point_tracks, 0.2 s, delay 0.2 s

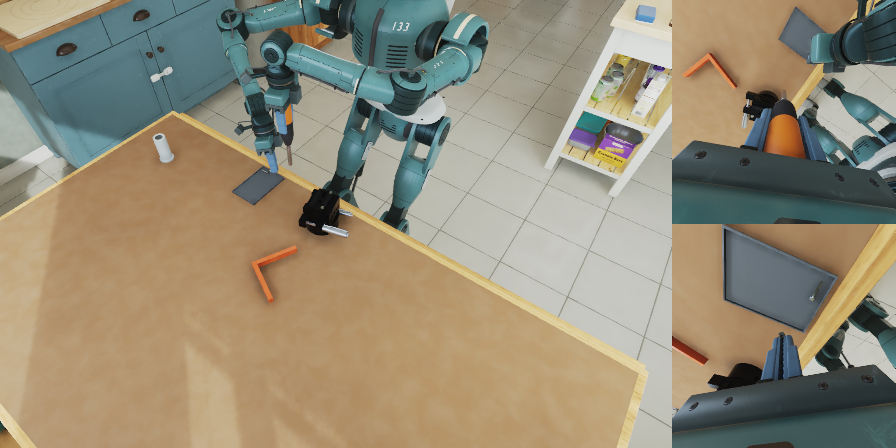R -196 -179 1379, 15 80 59, 7 -60 80, 3. L -131 -262 1134, 0 64 77, 29 -74 61, 36. Base. Camera 1019, 0 -64 -77
0: (264.0, 132.1, 1.308)
1: (272.7, 168.6, 1.370)
2: (274.0, 165.1, 1.388)
10: (280.3, 82.2, 1.041)
11: (288.8, 116.6, 1.150)
12: (281.1, 129.3, 1.117)
base: (0.000, 0.000, 0.000)

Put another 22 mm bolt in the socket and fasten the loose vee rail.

0: (258.0, 128.9, 1.313)
1: (274.4, 165.5, 1.348)
2: (272.6, 164.8, 1.366)
10: (274.5, 81.6, 1.047)
11: (282.4, 117.1, 1.154)
12: (275.9, 127.4, 1.126)
